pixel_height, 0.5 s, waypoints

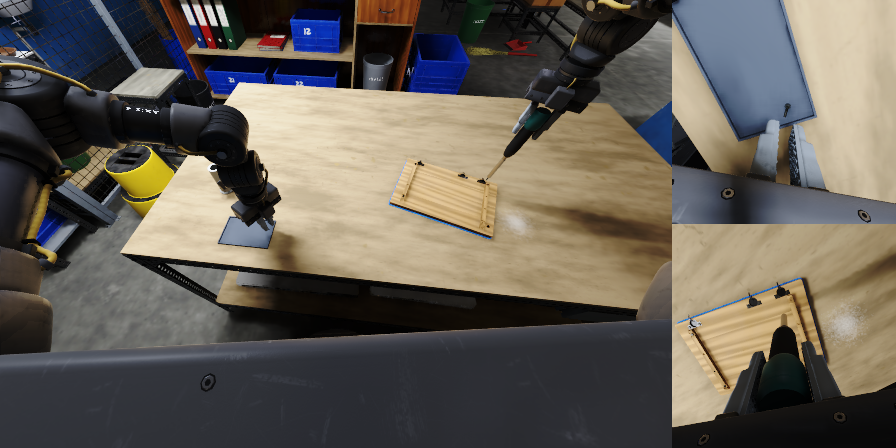R 484 348 506, -3 100 0, 86 3 -51, 36. L -196 536 347, 0 100 0, 63 0 78, 12. Base. Camera 577, 0 84 54, 100 0 0

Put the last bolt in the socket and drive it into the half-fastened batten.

R527135210500510497465 L266223041500500500500 B500500500
